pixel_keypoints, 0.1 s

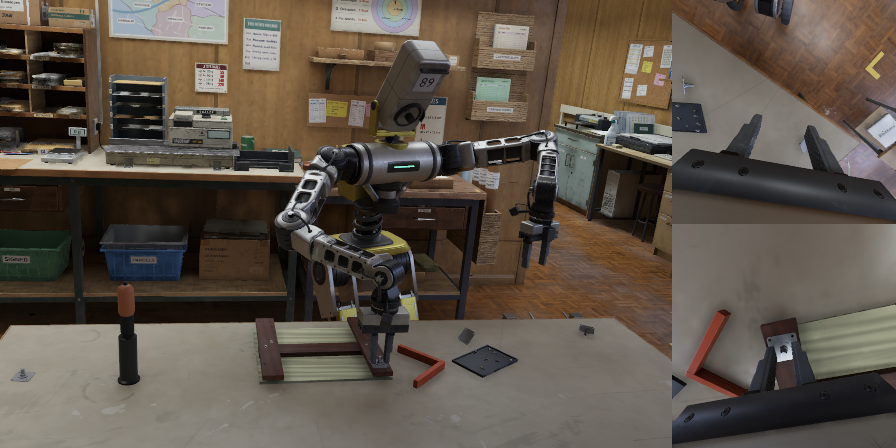R 104 314 1491, -7 96 27, -98 -1 -21, 22. L 569 110 1815, -6 96 27, 85 -9 51, 60. Base. Camera 1515, 6 -96 -28

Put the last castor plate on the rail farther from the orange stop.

R547621497 L704500499706556501689563497 B500500500
